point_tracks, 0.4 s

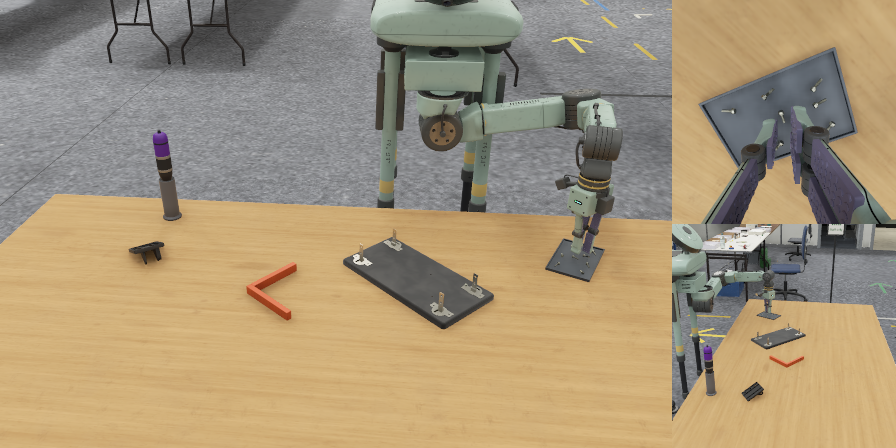R 551 46 1410, 1 87 50, 81 -30 50, 12. Base. Camera 788, -1 -87 -50
0: (589.3, 196.1, 1.351)
1: (574.7, 245.6, 1.402)
2: (583.6, 241.1, 1.418)
base: (0.000, 0.000, 0.000)

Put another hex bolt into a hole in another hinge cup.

0: (588.4, 197.8, 1.352)
1: (573.8, 247.2, 1.404)
2: (582.7, 242.7, 1.420)
